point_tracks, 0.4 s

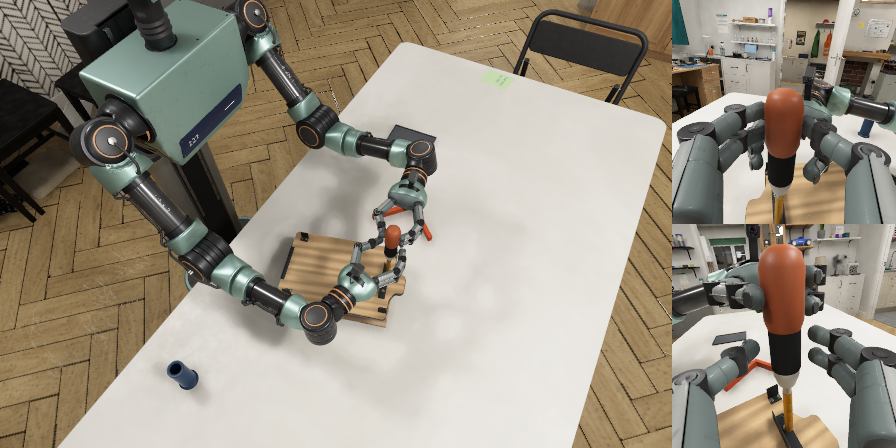R 120 57 1005, 66 -63 40, 75 54 -39, 44, tips 0 -31 145, 12 30 147, -12 30 147. L 125 25 971, -37 79 -49, -93 -29 22, 27, tips 0 22 145, 12 -22 146, -12 -22 146. Base. Camera 1088, -5 -56 -83
0: (353.7, 284.6, 0.957)
1: (376.9, 240.5, 1.018)
2: (399.3, 256.3, 0.993)
3: (0.000, -0.031, 0.145)
4: (0.012, 0.030, 0.147)
5: (-0.012, 0.030, 0.147)
10: (407.8, 192.8, 1.030)
11: (381.8, 231.0, 0.976)
12: (402.5, 237.4, 0.965)
13: (0.000, 0.022, 0.145)
14: (0.012, -0.022, 0.146)
15: (-0.012, -0.022, 0.146)
base: (0.000, 0.000, 0.000)

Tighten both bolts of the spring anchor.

0: (354.0, 281.7, 0.963)
1: (376.9, 238.0, 1.024)
2: (399.3, 253.7, 0.999)
10: (408.1, 190.4, 1.035)
11: (385.5, 229.2, 0.979)
12: (399.6, 233.6, 0.972)
13: (0.000, -0.011, 0.128)
14: (0.012, 0.005, 0.134)
15: (-0.012, 0.002, 0.136)
